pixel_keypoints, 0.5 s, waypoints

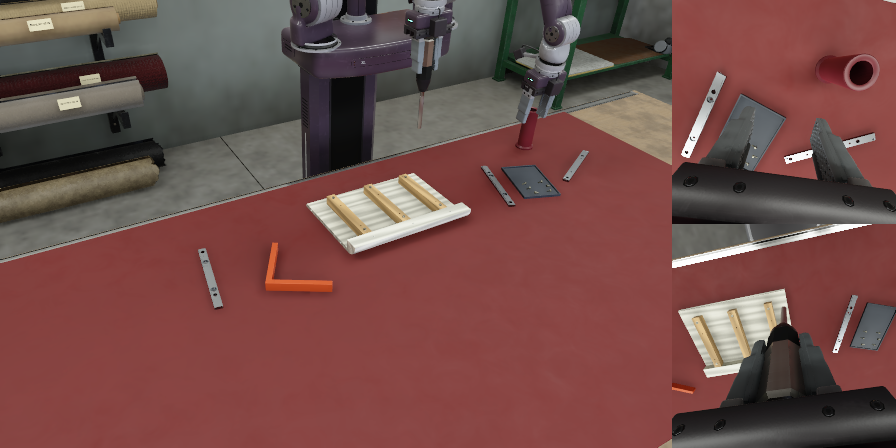R 203 -363 1340, 1 81 58, 88 -28 38, 33. L 506 -284 1515, -8 74 67, 88 -27 40, 60. Base. Camera 1543, 1 -81 -58

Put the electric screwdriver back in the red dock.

R603175506594256511601254501 L708272500 B500500500
